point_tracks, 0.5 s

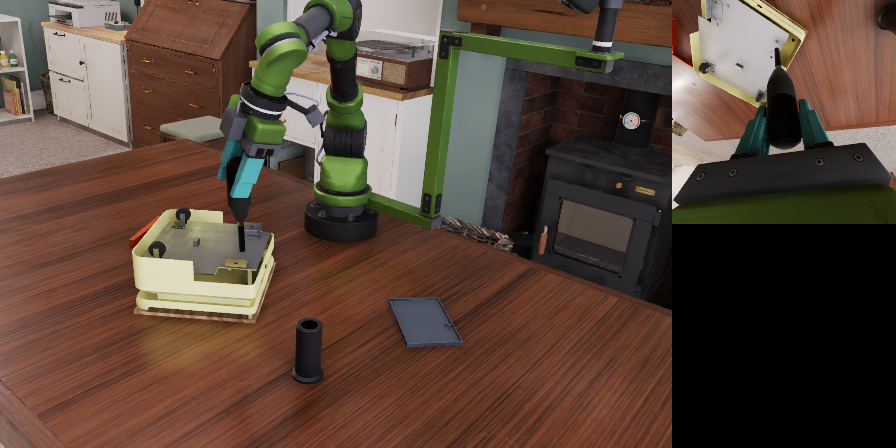R -155 -66 985, -37 80 47, 52 60 -62, 38. Camera 1362, 5 -92 -40
0: (258.2, 110.6, 0.929)
1: (225.7, 169.7, 1.003)
2: (241.5, 190.6, 0.967)

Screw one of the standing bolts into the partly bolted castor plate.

0: (261.5, 113.5, 0.934)
1: (233.8, 178.9, 0.996)
2: (239.4, 186.1, 0.984)
